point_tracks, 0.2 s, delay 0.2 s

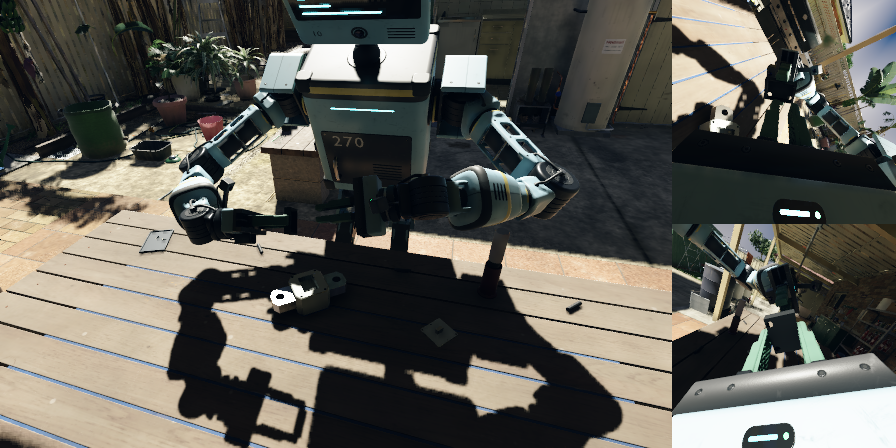R -102 -5 763, 96 -3 -27, -27 -10 -96, 37. L -27 -21 741, -94 12 31, -6 -98 19, 14. Base. Camera 690, -4 -83 -55
0: (234.5, 222.2, 0.796)
1: (291.3, 221.9, 0.790)
2: (280.3, 219.0, 0.736)
10: (380.2, 204.3, 0.703)
11: (321.3, 204.4, 0.744)
12: (322.2, 220.7, 0.738)
base: (0.000, 0.000, 0.000)

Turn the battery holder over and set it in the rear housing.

0: (242.2, 224.2, 0.781)
1: (298.6, 218.4, 0.768)
2: (288.9, 214.3, 0.724)
10: (378.0, 204.5, 0.705)
11: (319.3, 204.7, 0.746)
12: (320.2, 221.0, 0.739)
